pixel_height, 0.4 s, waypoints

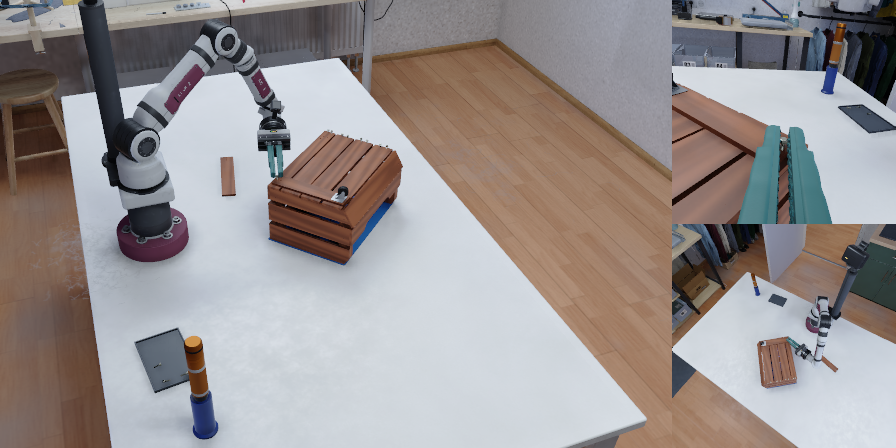R -125 961 1454, 12 16 -98, -99 -1 -12, 6. Camera 1144, 1 61 79, 100 -2 0

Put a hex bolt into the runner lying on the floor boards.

R276171182500499500515
